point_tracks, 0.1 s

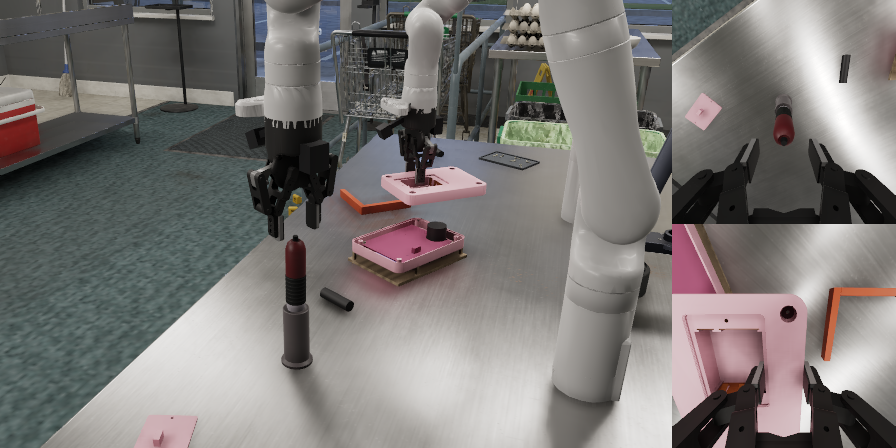R 176 -119 1451, -1 92 40, -38 -37 85, 39. L -56 -7 902, -1 92 40, 75 -26 61, 55. Camera 579, 0 -92 -39
0: (417.4, 116.7, 1.404)
1: (420.7, 173.7, 1.427)
2: (407.9, 165.7, 1.476)
10: (292.7, 133.8, 0.854)
11: (315.2, 211.5, 0.925)
12: (272.1, 225.3, 0.879)

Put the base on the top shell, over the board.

0: (421.0, 123.0, 1.357)
1: (424.6, 181.2, 1.383)
2: (411.3, 174.3, 1.425)
